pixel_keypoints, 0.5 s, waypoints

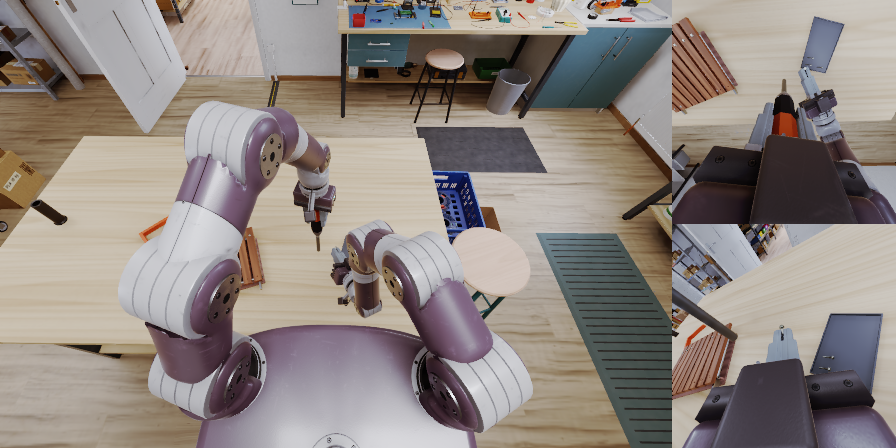R 0 96 948, -39 -55 74, 90 -6 43, 2. L -53 -14 775, -1 56 83, 97 21 -13, 31. Base. Camera 1714, 0 -55 -83

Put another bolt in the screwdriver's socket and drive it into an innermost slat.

R510592497490551480494548474 L489442501493488502487484500 B500500500
